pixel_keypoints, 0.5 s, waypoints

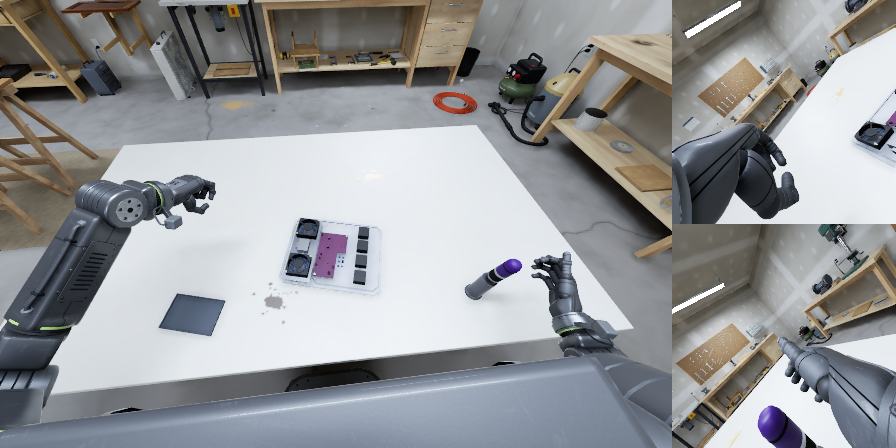R 433 92 538, -58 -60 55, 81 -48 34, 0, tips 54 81 67, 19 67 88, 4 70 93, -11 66 89, -27 58 77. L -309 -51 588, 9 37 93, -31 89 -33, 3, tips 15 -28 91, 15 -51 91, 6 -36 62, -8 -34 56, -18 -33 50. Base. Head -6 54. Camera 1454, 0 -59 -81

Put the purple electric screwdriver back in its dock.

R758626493692566493697559493t500499500i500500500m500500500r500500500l500500500 L339427500373471502375463498t500501500i500499500m500500500r500500500l500500500 B500500500 E500500
